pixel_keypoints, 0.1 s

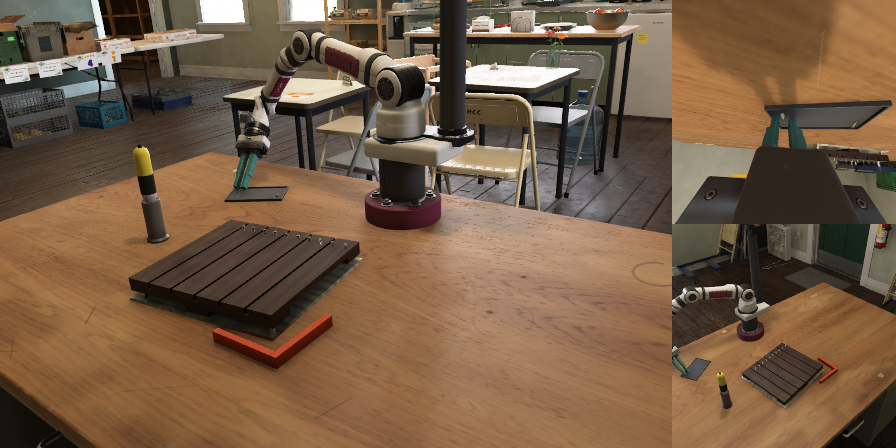R -250 -105 1554, -22 92 -33, 92 9 -37, 12. Camera 506, -7 -92 -38

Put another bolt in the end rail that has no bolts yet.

R418380500401439500411440500
